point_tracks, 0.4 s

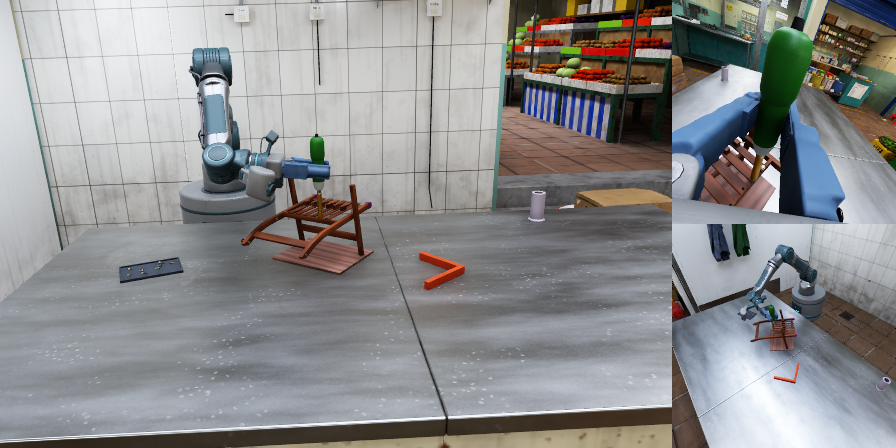R -25 -123 1267, 100 8 -3, -5 33 -94, 25. Base. Camera 534, -3 -95 -32
0: (273.3, 166.8, 1.271)
1: (324.8, 168.4, 1.289)
2: (323.4, 173.0, 1.246)
base: (0.000, 0.000, 0.000)

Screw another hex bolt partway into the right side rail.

0: (274.0, 165.5, 1.268)
1: (325.2, 169.2, 1.275)
2: (324.6, 171.4, 1.256)
